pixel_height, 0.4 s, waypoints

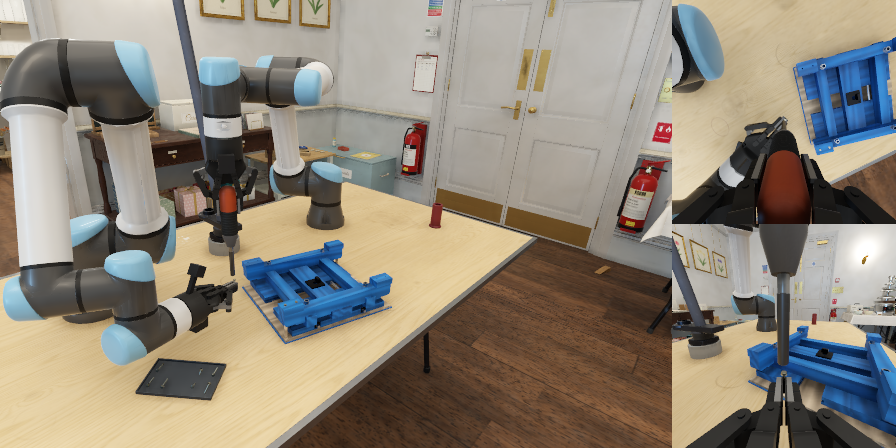R -233 524 848, 46 11 88, 89 0 -46, 2. L -225 316 864, 0 100 1, 96 0 29, 36. Camera 624, 1 38 92, 100 -4 0

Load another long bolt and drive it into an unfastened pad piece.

R227286105503500499499 L227202309500500500465
